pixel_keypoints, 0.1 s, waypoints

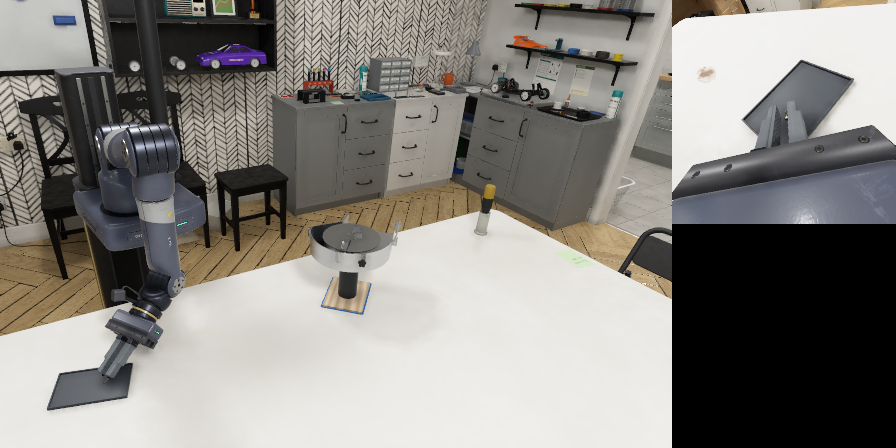R -487 311 965, -37 79 -48, -92 -23 33, 12. Base. Camera 776, 5 -88 -46

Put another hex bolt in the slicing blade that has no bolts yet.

R306643501 B500500500
